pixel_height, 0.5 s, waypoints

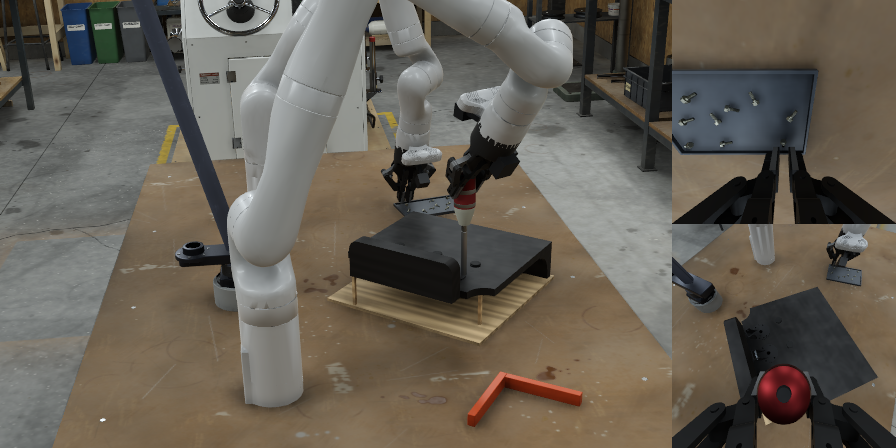R 200 558 1497, -31 82 49, 85 0 53, 37. L 130 779 2043, -10 95 31, -96 0 -29, 10. Camera 814, -2 38 92, 100 4 0

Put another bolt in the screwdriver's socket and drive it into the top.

R465172275500500500490 L405194029500501500500
